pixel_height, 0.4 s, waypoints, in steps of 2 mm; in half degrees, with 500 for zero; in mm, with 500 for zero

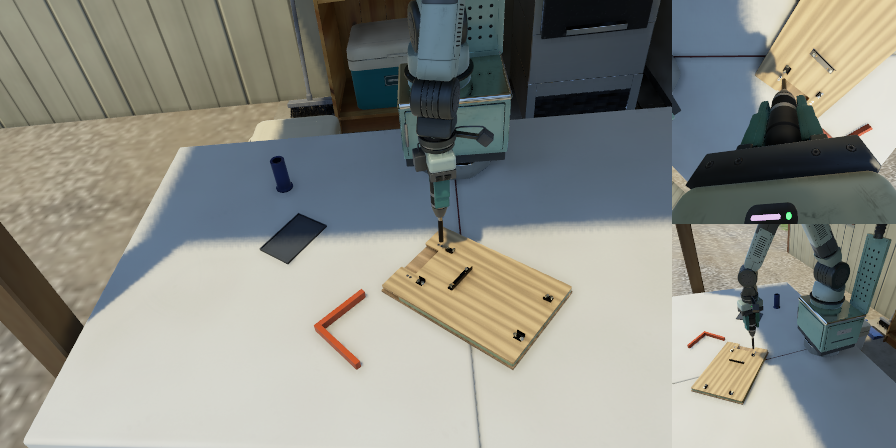R 94 714 839, 0 100 0, 7 0 -100, 36. Camera 1654, -11 67 74, 99 16 0

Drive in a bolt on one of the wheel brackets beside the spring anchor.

R446198464500500500464
